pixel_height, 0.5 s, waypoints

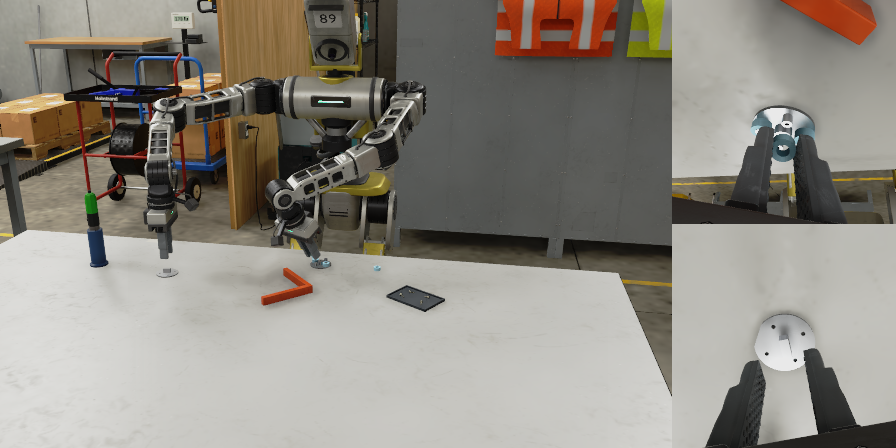R -441 635 1614, 0 100 0, -3 0 -100, 30. L -68 652 1638, 34 87 36, -73 1 69, 17. Base. Camera 697, 0 33 94, 100 1 0

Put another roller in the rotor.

R165250062 L311258026500500500483 B500500500
